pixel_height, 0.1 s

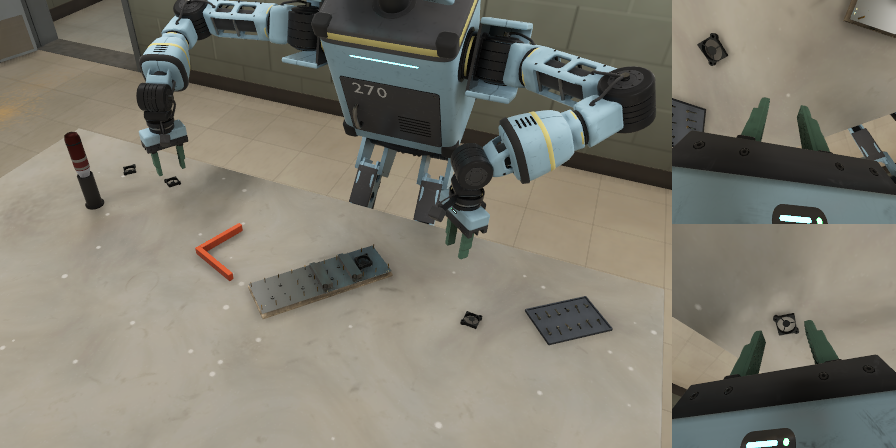R -454 862 1286, 0 100 0, -84 0 -55, 54. L 259 824 917, 0 100 0, -42 0 91, 38. Base. Camera 921, 0 64 77, 100 0 0

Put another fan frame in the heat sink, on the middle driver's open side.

R169166058500503500500 L474245104500500499500 B500500500
